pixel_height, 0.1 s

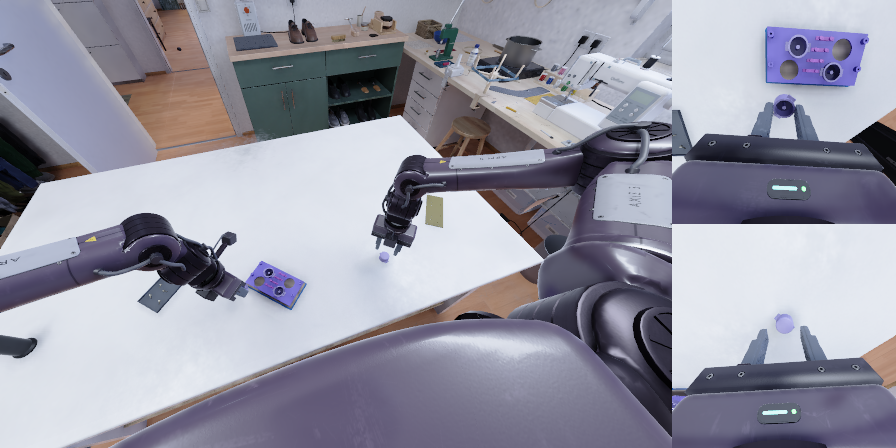R 159 604 350, 0 100 0, 92 0 -38, 46. L -261 583 213, 10 99 11, 88 -3 -47, 30. Base. Camera 665, 0 81 59, 100 0 0

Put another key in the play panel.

R386247061 L241284083505530502495 B500500500
